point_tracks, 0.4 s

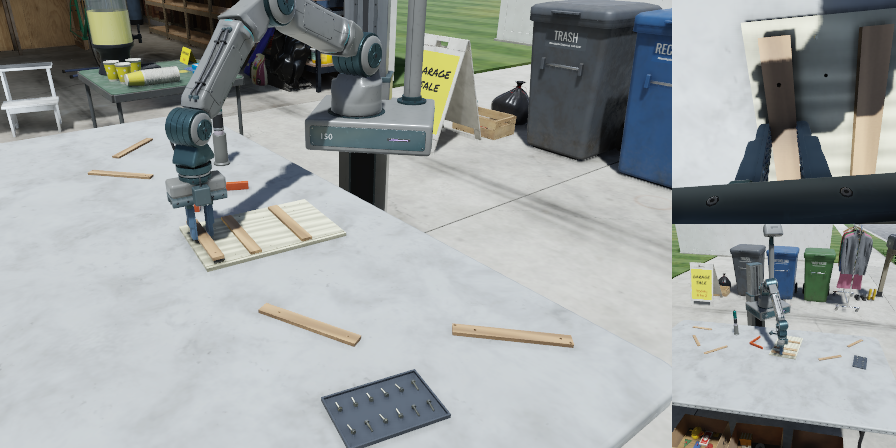R -280 15 1149, 0 90 45, 87 -22 44, 22. Base. Camera 556, 0 -90 -44
0: (194.3, 176.9, 1.095)
1: (190.9, 232.7, 1.139)
2: (210.7, 228.2, 1.158)
base: (0.000, 0.000, 0.000)

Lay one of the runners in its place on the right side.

0: (195.2, 178.1, 1.098)
1: (197.0, 232.5, 1.147)
2: (206.3, 230.4, 1.156)
